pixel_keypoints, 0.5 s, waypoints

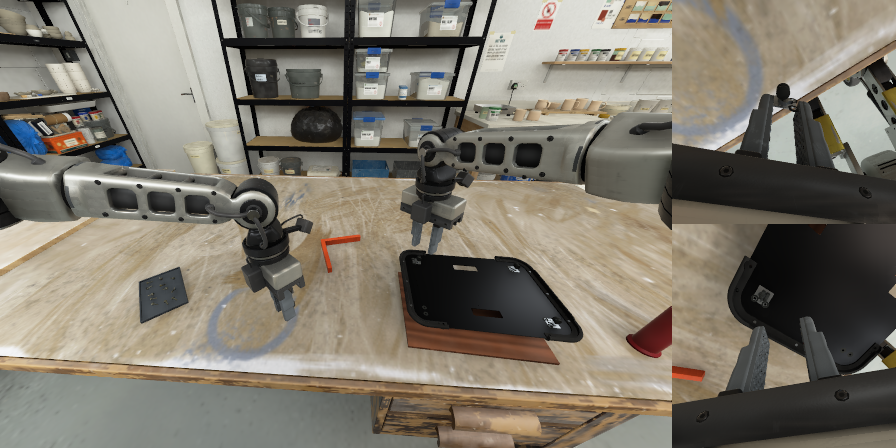R 196 44 510, 6 85 53, 64 38 -67, 30. L -95 155 424, 9 89 46, 65 29 -70, 20. Base. Head 14 34. Camera 479, 0 -83 -56

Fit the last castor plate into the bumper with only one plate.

R591456451576528448600531480 L460554409504620459496599462 B500500500
